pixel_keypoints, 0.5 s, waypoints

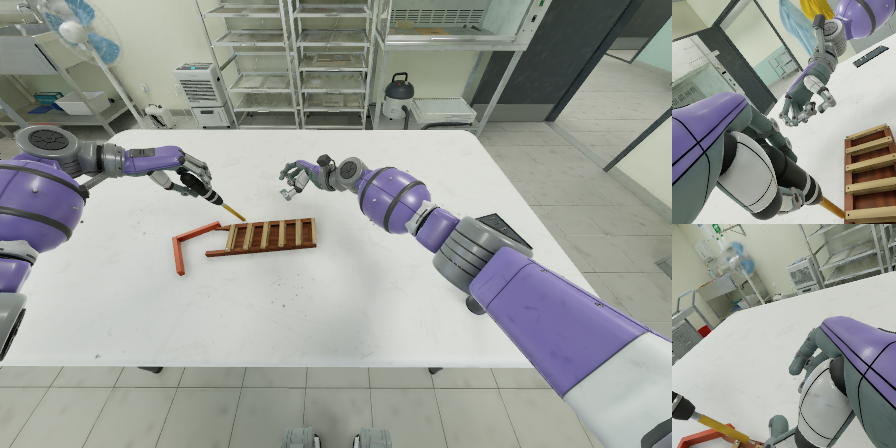R -153 -101 608, -85 47 24, -24 -75 62, 29, tips 16 17 107, 16 77 108, 6 43 74, -10 41 66. L -324 -88 536, 35 43 83, -80 60 3, 22, tips 15 -25 124, 24 -62 125, 5 -61 125, -10 -43 56. Base. Head 0 50. Camera 1308, 0 -64 -77

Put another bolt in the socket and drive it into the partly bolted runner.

R480408500444451504443436496t500501500m500500500r500500500 L315394501363450500372441501t501478494i498510497m501511495r500500500
